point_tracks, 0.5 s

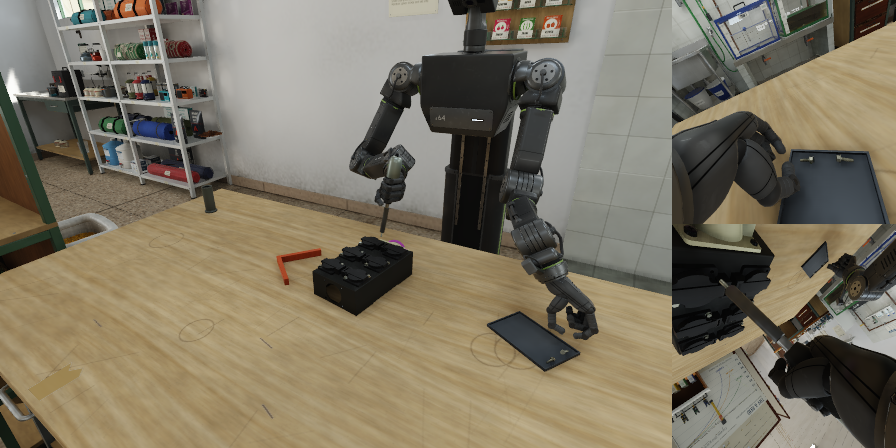R 97 -69 993, -80 28 -54, 59 57 -58, 0, tips 30 54 86, 17 30 59, 5 26 62, -7 23 59, -18 23 58. L 457 222 781, -14 98 14, -84 -19 50, 5, tips 15 -27 90, 15 -53 91, 5 -37 62, -8 -34 55, -18 -33 50. Base. Camera 577, -5 -91 -42
0: (407.3, 184.7, 1.058)
1: (371.4, 193.4, 0.999)
2: (376.5, 197.6, 0.987)
3: (0.030, 0.054, 0.086)
4: (0.017, 0.030, 0.059)
5: (0.005, 0.026, 0.062)
6: (-0.007, 0.023, 0.059)
7: (-0.018, 0.023, 0.058)
10: (580.7, 277.4, 0.765)
11: (559.5, 333.8, 0.788)
12: (574.2, 338.1, 0.775)
13: (0.015, -0.027, 0.090)
14: (0.015, -0.053, 0.091)
15: (0.005, -0.037, 0.062)
16: (-0.008, -0.034, 0.055)
17: (-0.018, -0.033, 0.050)
base: (0.000, 0.000, 0.000)

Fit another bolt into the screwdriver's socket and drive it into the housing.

0: (406.9, 189.7, 1.061)
1: (371.1, 198.2, 1.001)
2: (376.2, 202.6, 0.990)
3: (0.029, 0.055, 0.085)
4: (0.018, 0.037, 0.047)
5: (0.005, 0.039, 0.049)
6: (-0.009, 0.037, 0.045)
7: (-0.019, 0.034, 0.036)
10: (580.6, 277.1, 0.765)
11: (559.6, 333.5, 0.788)
12: (574.0, 337.8, 0.775)
14: (0.015, -0.052, 0.091)
15: (0.005, -0.036, 0.061)
